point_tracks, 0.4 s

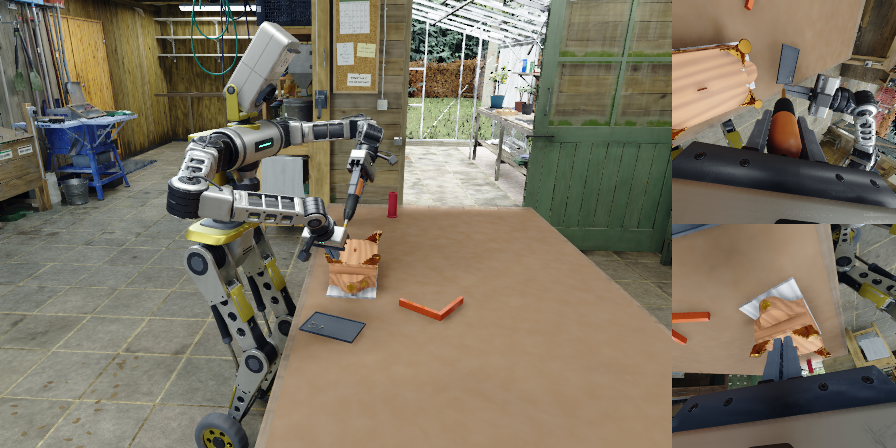R -3 85 1290, 25 54 80, -92 -13 38, 2. L 54 -86 1364, -27 90 -34, -35 -42 -84, 34. Base. Camera 646, 0 -95 -32
0: (322.0, 230.8, 1.193)
1: (337.6, 254.2, 1.286)
2: (330.4, 253.0, 1.294)
10: (363.8, 158.6, 1.404)
11: (350.7, 189.3, 1.341)
12: (356.4, 198.0, 1.386)
base: (0.000, 0.000, 0.000)

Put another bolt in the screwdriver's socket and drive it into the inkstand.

0: (322.5, 228.8, 1.195)
1: (337.8, 252.2, 1.288)
2: (331.1, 251.1, 1.295)
10: (363.8, 158.4, 1.404)
11: (351.2, 189.8, 1.345)
12: (355.9, 196.9, 1.382)
